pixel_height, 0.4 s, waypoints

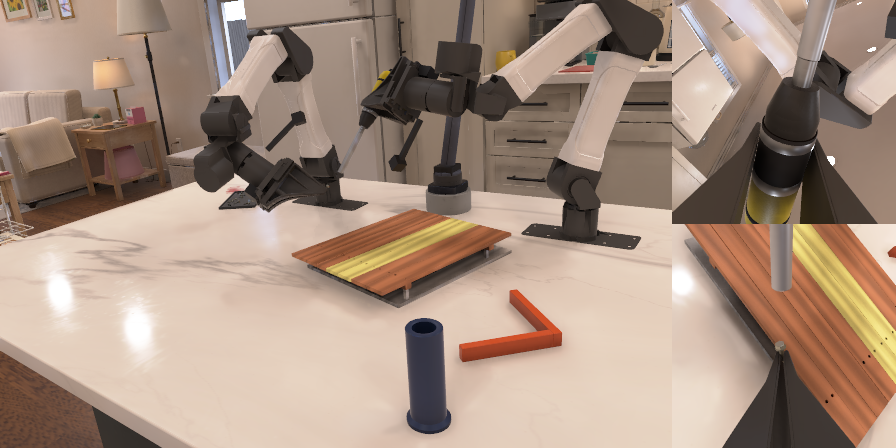R -57 287 1060, 76 59 -26, 10 -51 -85, 2. L 54 151 1115, -60 -10 79, -60 -60 -53, 32. Camera 411, -3 32 95, 100 10 0

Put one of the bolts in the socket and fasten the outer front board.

R325184130503500497498 L370106260500500500495
